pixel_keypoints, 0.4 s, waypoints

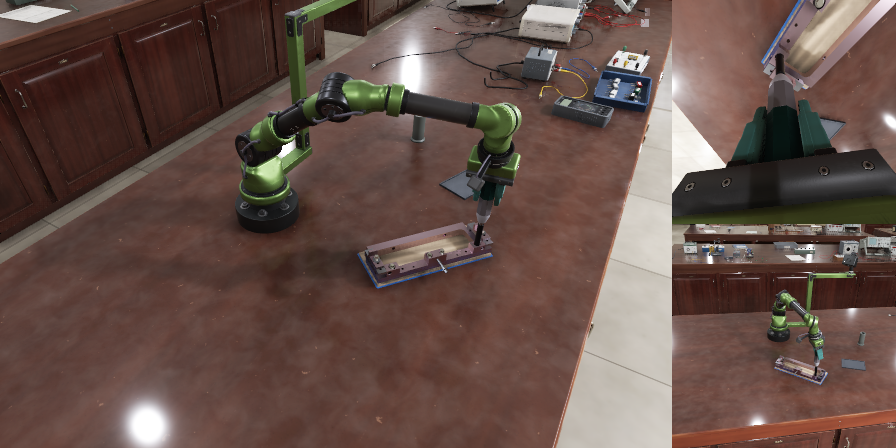R 334 -63 1066, 14 58 80, -91 -25 34, 34. Camera 1572, -2 -77 -63

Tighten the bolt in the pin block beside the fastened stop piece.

R656403503654460508644458497
